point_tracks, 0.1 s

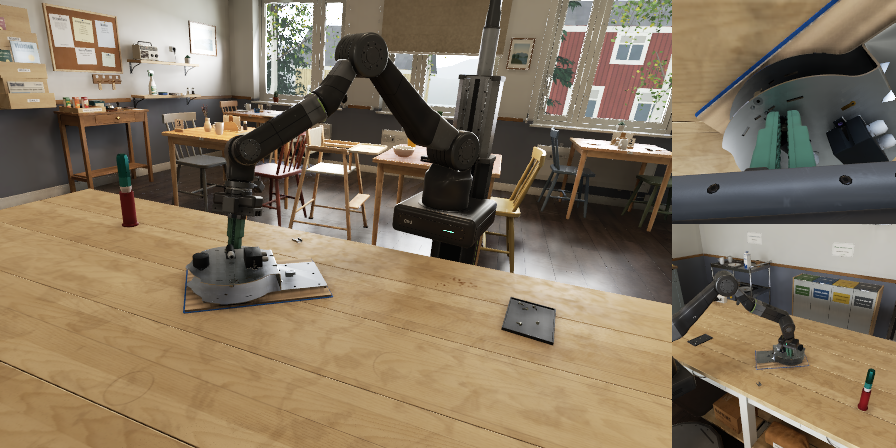R -248 48 990, -10 99 8, 96 12 -26, 6. Base. Camera 1227, 5 -94 -34
0: (237.6, 193.7, 0.980)
1: (228.9, 241.9, 0.993)
2: (238.5, 243.3, 0.987)
base: (0.000, 0.000, 0.000)

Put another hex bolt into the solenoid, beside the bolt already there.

0: (237.6, 193.6, 0.980)
1: (229.4, 242.0, 0.993)
2: (237.9, 243.2, 0.987)
